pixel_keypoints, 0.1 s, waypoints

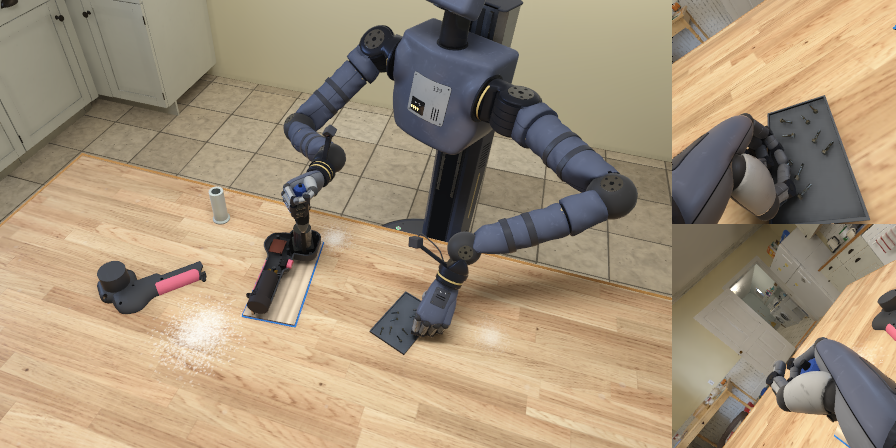R -65 -24 1126, 24 71 -66, -97 11 -23, 0, tips 37 65 102, 20 39 69, 6 37 69, -9 33 68, -22 31 67. L 190 235 1212, -16 60 78, 41 -68 61, 0, tips 18 -39 106, 19 -52 107, 6 -43 74, -10 -40 66, -22 -39 59. Base. Camera 1016, 0 -71 -70

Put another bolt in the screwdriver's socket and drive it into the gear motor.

R459432503474485504465487504t497509495i500507483m500507483r500507479l500507478 L595607494582640494580650494t501497498i501504498m500500497r500500497l500500498 B500500500
